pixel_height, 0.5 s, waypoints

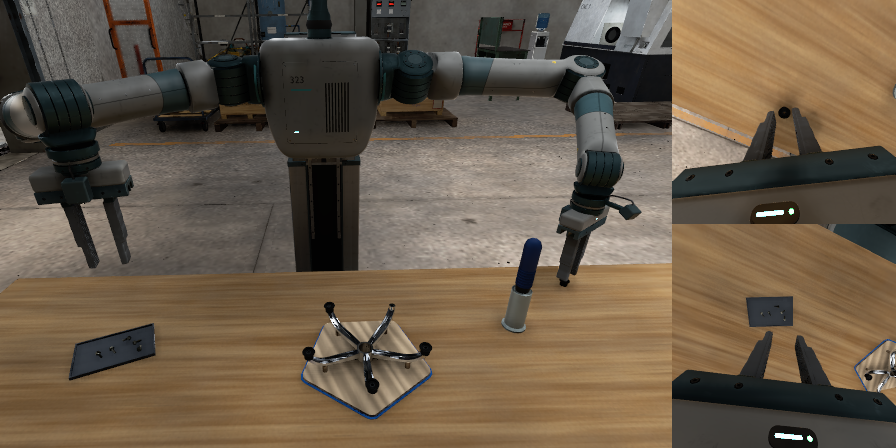R -404 367 590, 0 100 0, 97 0 24, 40. L 547 548 789, 0 100 0, -81 0 -59, 30. Camera 586, -1 46 89, 100 1 0

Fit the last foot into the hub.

R108256219500500500500 L564278017500500500501
